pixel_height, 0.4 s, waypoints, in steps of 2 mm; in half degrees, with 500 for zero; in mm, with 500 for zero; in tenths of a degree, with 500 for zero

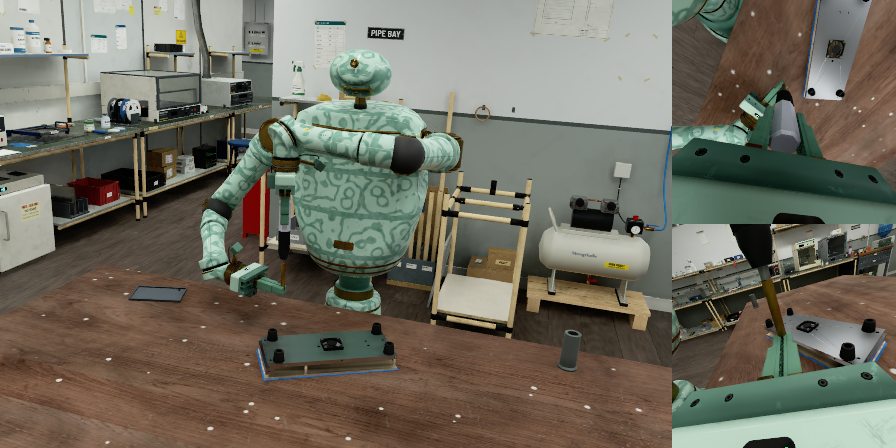R -111 630 1485, 89 8 -44, -45 0 -90, 2. L -105 436 1482, 1 100 0, 6 0 -100, 29. Base. Camera 1515, 2 29 96, 100 -5 0

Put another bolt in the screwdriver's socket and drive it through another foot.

R279288443499500500514 L284218538500499500490 B500500500
